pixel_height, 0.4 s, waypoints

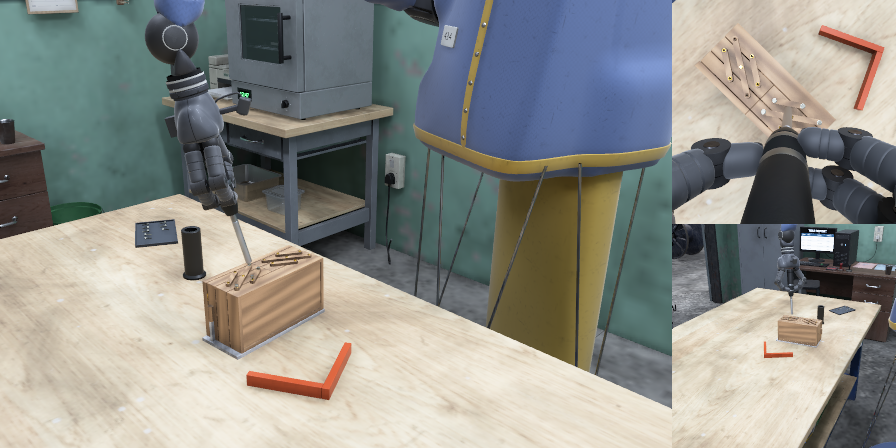R -177 348 986, 24 97 0, 0 0 -100, 16, tips 0 -24 159, 15 18 159, -15 11 160. Base. Camera 593, 0 37 93, 100 0 0

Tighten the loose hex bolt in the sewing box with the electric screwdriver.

R236200250496473516486t500513493i500487494m500494496 B500500500
